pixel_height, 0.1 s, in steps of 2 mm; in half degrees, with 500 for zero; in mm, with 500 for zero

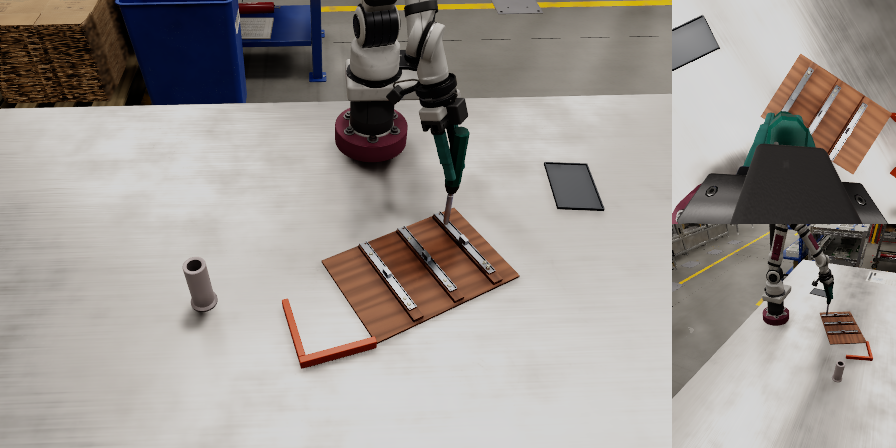R 214 671 791, 30 93 -20, -57 0 -82, 27. Camera 1591, 0 72 70, 100 0 0

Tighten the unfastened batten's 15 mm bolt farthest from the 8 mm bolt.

R454169458500500500473
